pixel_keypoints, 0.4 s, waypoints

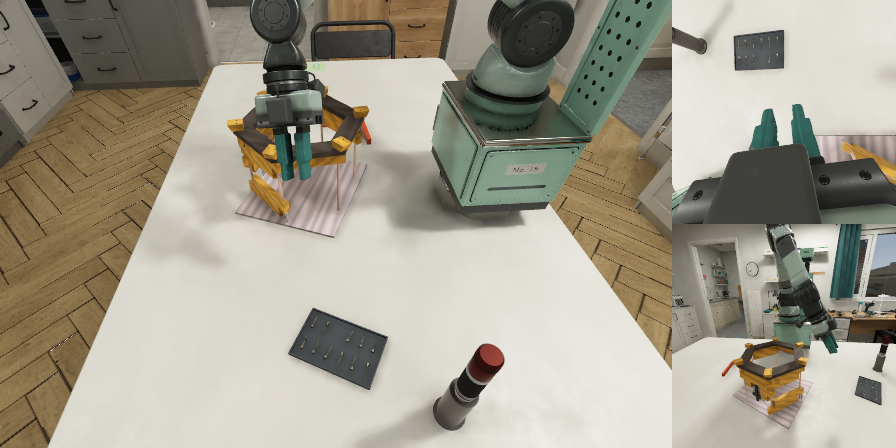R -66 -86 574, 8 95 29, -95 -2 30, 20. Camera 584, -1 -70 -72

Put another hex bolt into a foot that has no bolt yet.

R454471352478573428455566431
